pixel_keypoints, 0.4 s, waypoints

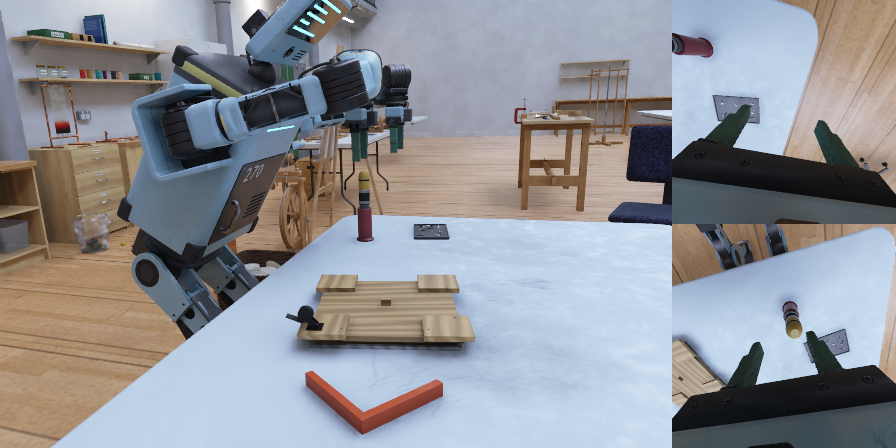R 64 -181 1330, 3 97 24, 31 -23 92, 60. L 187 -236 1546, 4 97 25, 30 -25 92, 90. Base. Camera 385, -4 -97 -24

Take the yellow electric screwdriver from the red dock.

R522327499519399499527394499 L559324499563381500556387500 B496522500
